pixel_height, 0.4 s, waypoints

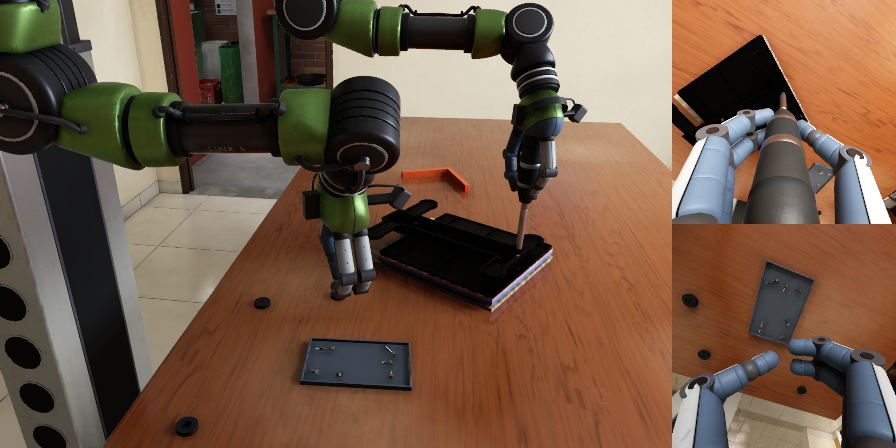R 2 372 608, 0 100 0, 32 0 -95, 9, tips 0 -14 130, 12 13 131, -12 13 131. L 304 333 845, -3 100 -1, 23 0 -97, 20, tips 0 19 145, 12 -19 146, -12 -16 145. Base. Camera 511, -1 42 91, 100 2 0

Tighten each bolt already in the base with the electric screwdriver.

R341284139500500500501t500501500i500499500m500499500 L526187173500500500485t500468484i500525489m500522490 B500500500
